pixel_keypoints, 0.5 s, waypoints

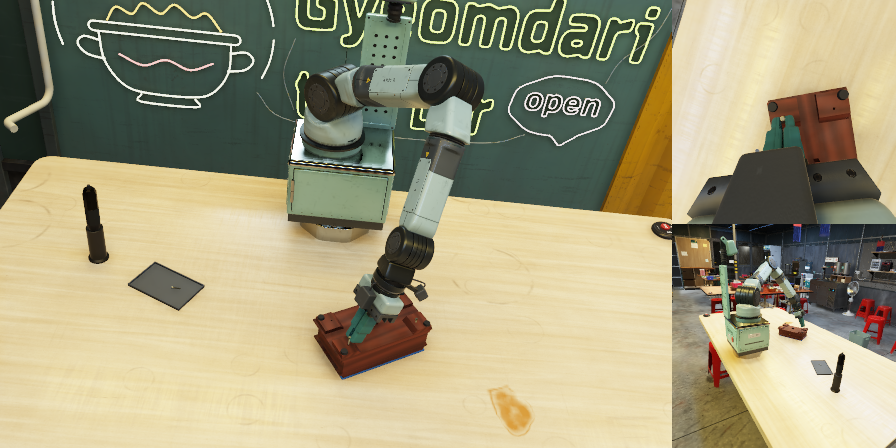R 41 226 1444, -45 81 38, -47 -58 67, 6. Camera 1917, 9 -79 -61

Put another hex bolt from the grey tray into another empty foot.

R547598502521669503516660500
